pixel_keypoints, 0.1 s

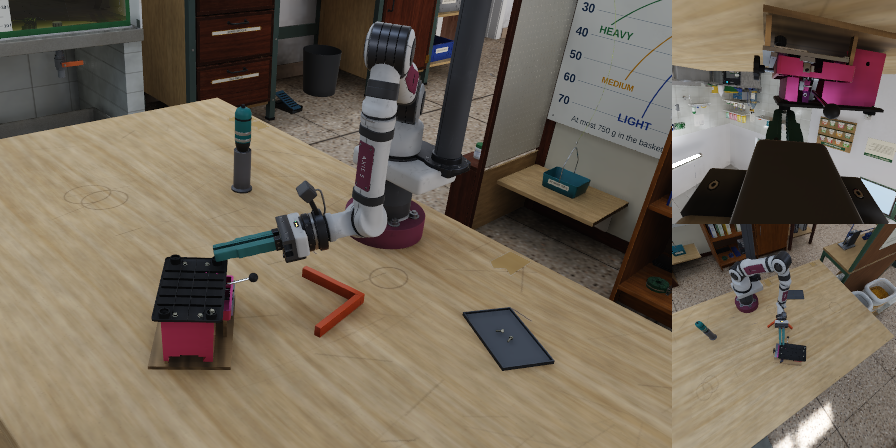R -185 45 1076, -97 22 -14, 23 50 -84, 6. Camera 699, 9 -87 -49

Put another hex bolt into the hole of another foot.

R457516500385530506386551494
